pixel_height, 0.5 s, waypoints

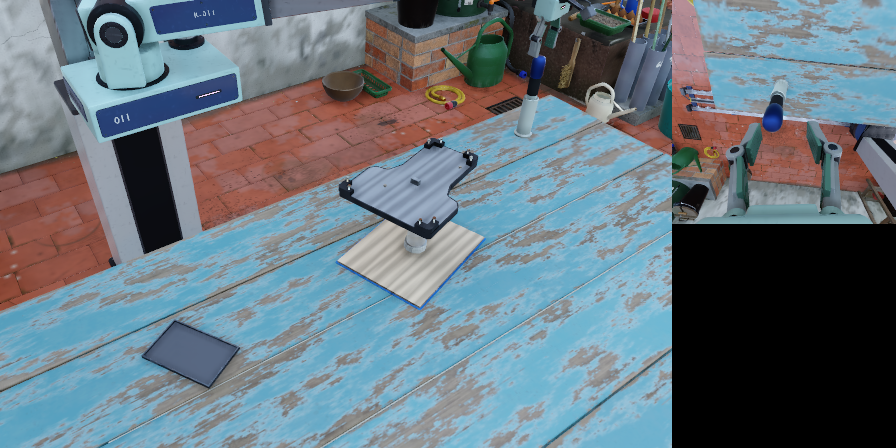R 512 613 1401, 1 100 7, -75 6 -66, 58. Base. Camera 878, 0 65 76, 100 0 0

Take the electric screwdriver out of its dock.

R542047253491495501500
